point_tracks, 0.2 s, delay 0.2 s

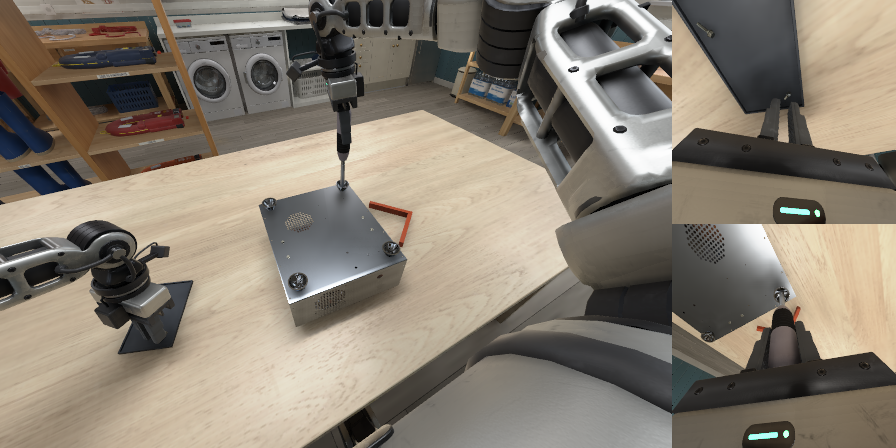R 20 -202 542, 13 69 72, -13 -70 70, 31. L -347 208 458, -4 86 51, 96 18 -22, 13. Base. Head -27 45. Camera 501, 0 -71 -71
0: (337.7, 72.7, 0.456)
1: (345.9, 138.3, 0.524)
2: (342.4, 128.3, 0.560)
10: (127.0, 287.2, 0.396)
11: (159.5, 334.9, 0.454)
12: (145.8, 330.1, 0.462)
base: (0.000, 0.000, 0.000)
head: (-0.479, 0.787)

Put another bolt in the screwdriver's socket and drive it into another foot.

0: (337.8, 73.5, 0.458)
1: (344.9, 135.7, 0.536)
2: (343.5, 131.6, 0.551)
10: (126.9, 287.2, 0.396)
11: (159.4, 335.0, 0.454)
12: (145.8, 330.1, 0.462)
